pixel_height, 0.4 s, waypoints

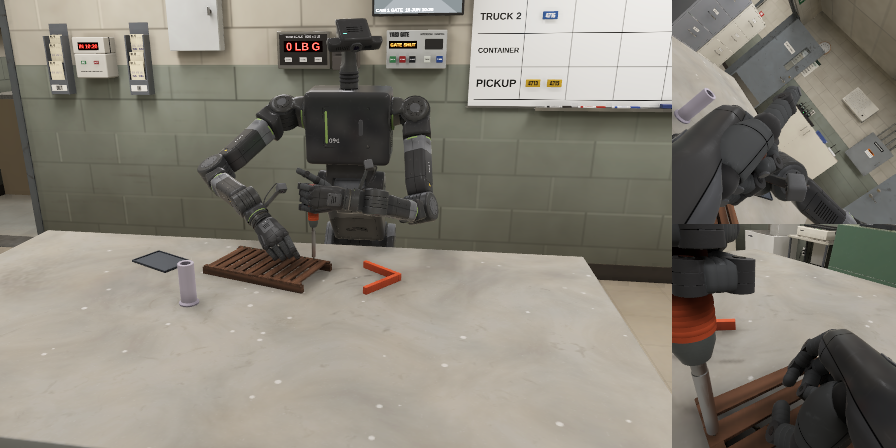R -107 569 1446, 58 82 -5, 22 -21 -95, 6, tips 17 32 107, 18 63 108, 7 43 74, -10 41 66, -21 39 60. L -113 390 1536, -82 -9 57, 56 11 82, 0, tips 67 -94 80, 22 -38 69, 5 -32 58, -11 -30 58, -28 -40 71. Base. Camera 618, 0 31 95, 100 1 0

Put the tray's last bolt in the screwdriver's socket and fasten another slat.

R297258050500500500499t500501500i500500500m500500499r500500500l500501499 L295185226500500500500t497499500i500499498m500498500r500498500l500499498 B500500500
